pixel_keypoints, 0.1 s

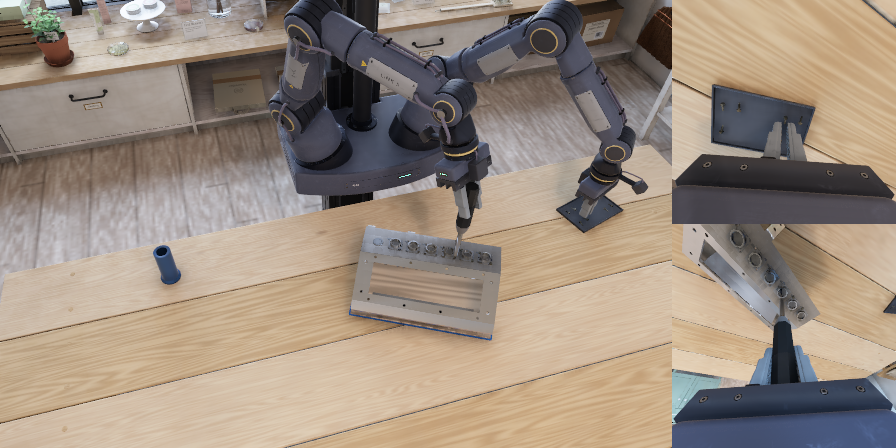R 267 -34 1118, 26 82 51, 73 -52 46, 28. L 646 -34 1451, 1 67 74, -77 48 -42, 7. Base. Camera 1092, -1 -67 -75

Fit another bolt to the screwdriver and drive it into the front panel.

R622396502629478508634471496 L763428500743484499751474501 B500500500
